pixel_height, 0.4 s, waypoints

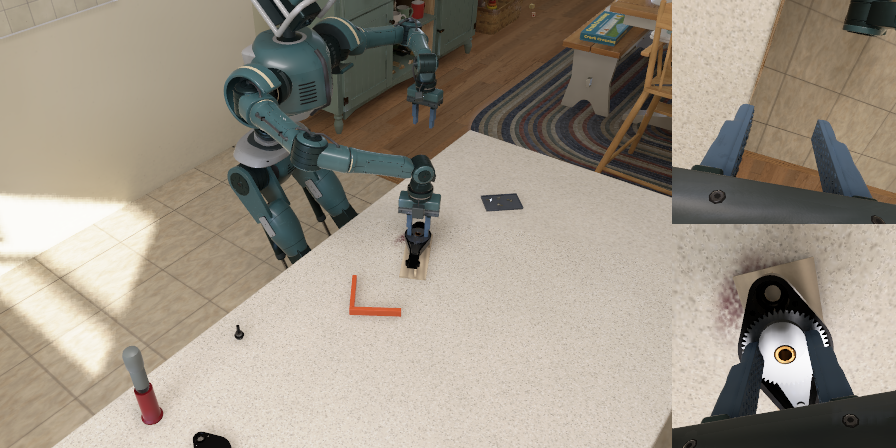R 188 1141 1445, 0 100 1, 98 1 -22, 36. L 253 1067 1941, -1 100 -1, -84 0 55, 49. Base. Camera 1199, -2 61 79, 100 4 0

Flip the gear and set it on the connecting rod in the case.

R417231055500500500514 L423121132 B500500500
